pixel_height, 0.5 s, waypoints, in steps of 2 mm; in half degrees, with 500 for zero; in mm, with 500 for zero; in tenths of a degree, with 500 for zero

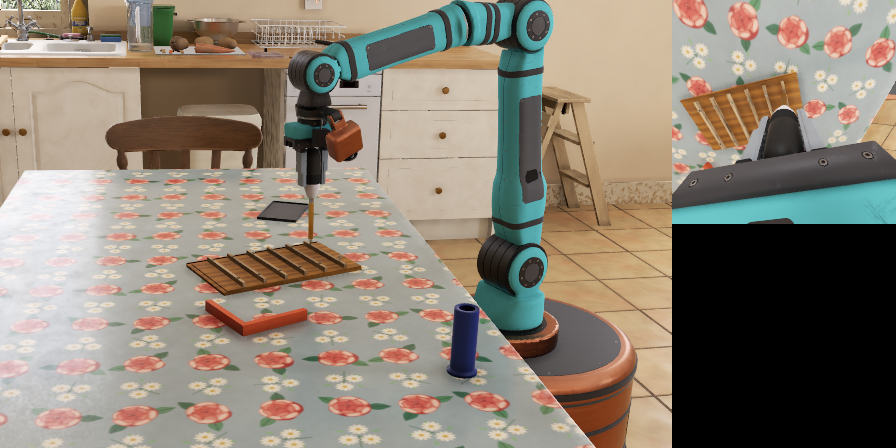R -36 473 1822, 1 100 0, 85 -1 53, 36. Base. Camera 1395, 1 30 95, 100 -3 0

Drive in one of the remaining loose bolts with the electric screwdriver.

R310182457500500500490 B500500500
